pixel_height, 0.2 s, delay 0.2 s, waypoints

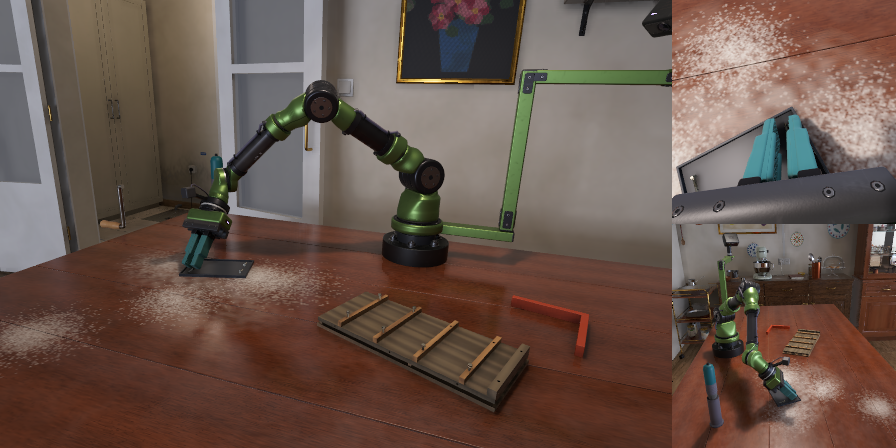R -314 346 864, -21 75 -62, -95 0 33, 13. Camera 371, 1 27 96, 100 -3 0

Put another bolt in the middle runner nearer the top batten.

R193261025500511500500
